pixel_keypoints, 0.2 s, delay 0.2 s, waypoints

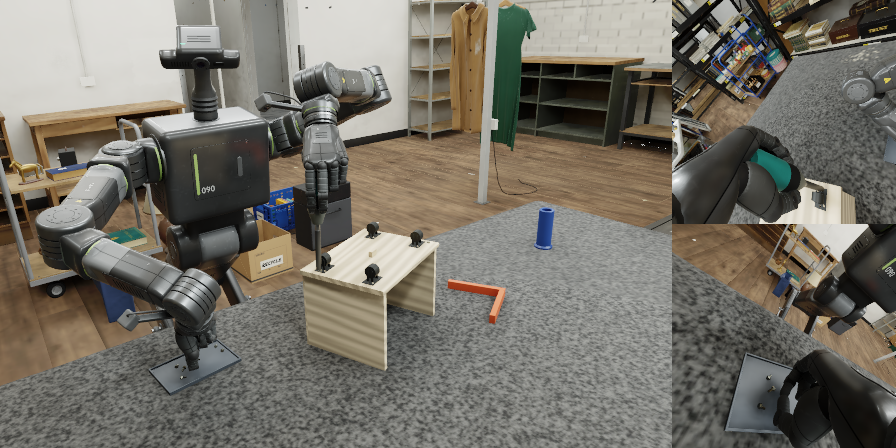R -272 268 985, 5 93 36, -36 -32 88, 0, tips 18 39 107, 19 52 108, 7 44 66, -10 41 59, -22 41 54. L -34 -37 930, 3 93 37, -9 -37 93, 29, tips 15 -20 124, 24 -64 126, 6 -64 125, -10 -43 57, -22 -42 51. Base. Camera 600, -4 -93 -35

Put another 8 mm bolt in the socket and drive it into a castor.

R346576486386648496384639497t501503498i501495497r500500500l501500500 L451312477461412469453420486t502473493i498515495m500512495r500500499l501500500 B500500500
